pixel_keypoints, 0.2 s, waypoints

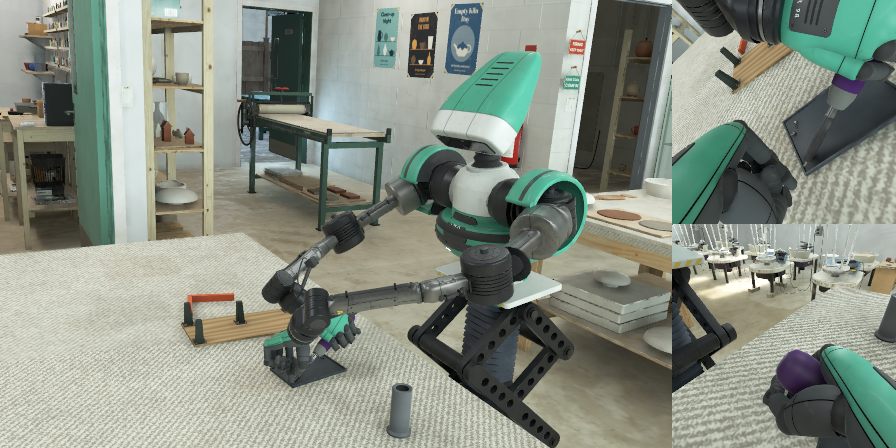R 35 277 1477, 43 68 59, 75 10 -66, 0, tips 35 63 103, 20 35 71, 5 36 68, -9 33 63, -22 32 60. L -96 326 1318, -4 97 24, 61 22 -76, 0, tips 21 -44 81, 18 -48 124, 6 -43 74, -10 -40 66, -22 -39 60. Base. Camera 686, 5 -97 -25

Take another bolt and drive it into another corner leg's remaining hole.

R494628498509670502515673503t499502499i502510484m501509488r499512492l499510490 L456649500t500500500i500499500m500500500r500500500 B500500500
